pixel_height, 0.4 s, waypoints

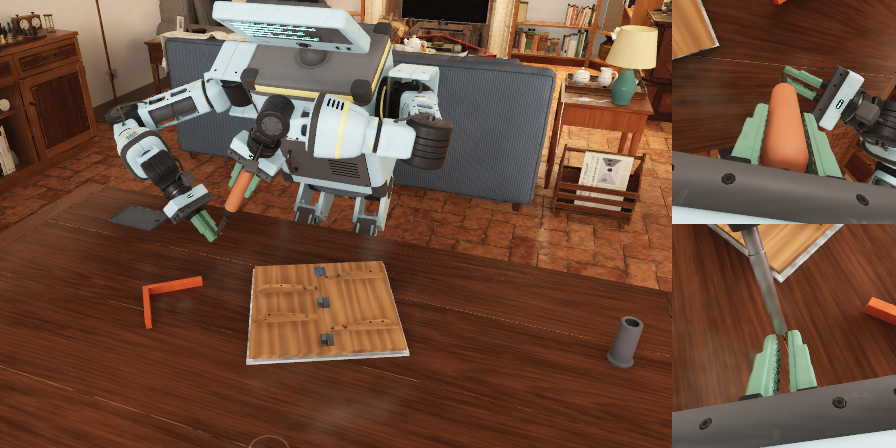R -298 718 1204, 62 70 -36, -50 0 -87, 10. L -210 561 1153, -44 87 24, -83 -49 27, 32. Base. Camera 784, 0 50 87, 100 -1 0

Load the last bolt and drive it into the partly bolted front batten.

R211233068500501500499 L242184228500500501469 B500500500
